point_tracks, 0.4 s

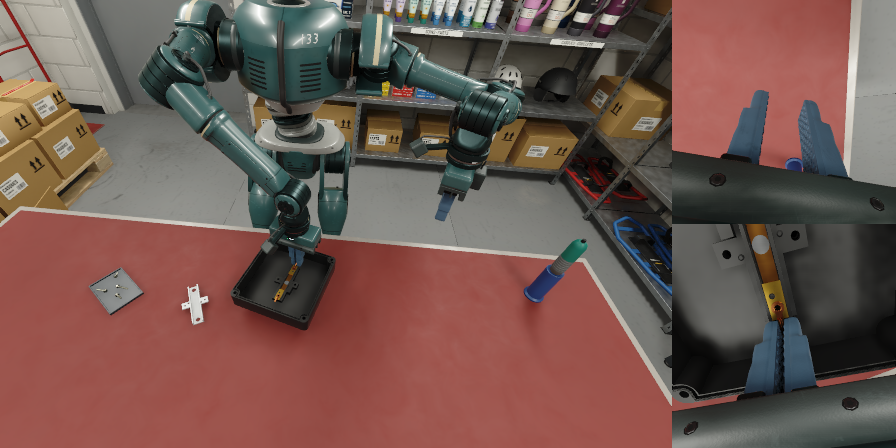R -98 91 777, -5 69 72, -94 -28 21, 3. L 222 -30 638, -6 70 71, 41 -63 66, 26. Base. Camera 677, 5 -70 -71
0: (294.0, 226.3, 0.691)
1: (300.5, 260.3, 0.775)
2: (292.1, 257.5, 0.780)
10: (462.3, 159.5, 0.553)
11: (444.0, 202.1, 0.653)
12: (440.0, 215.4, 0.623)
base: (0.000, 0.000, 0.000)

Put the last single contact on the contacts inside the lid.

0: (293.9, 226.3, 0.691)
1: (303.2, 261.1, 0.773)
2: (289.3, 256.5, 0.782)
10: (462.0, 159.6, 0.553)
11: (443.8, 202.1, 0.653)
12: (439.8, 215.4, 0.623)
